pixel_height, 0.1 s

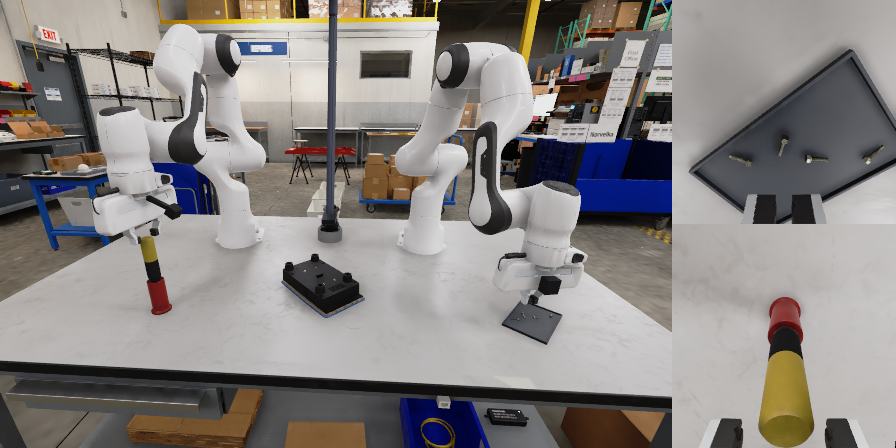R -455 277 686, 0 100 0, -23 0 -97, 45. L 481 427 651, 0 100 1, 99 0 10, 8. Camera 487, 0 34 94, 100 -1 0

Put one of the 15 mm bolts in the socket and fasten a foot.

R146242189500500500500 L527303043499521501503
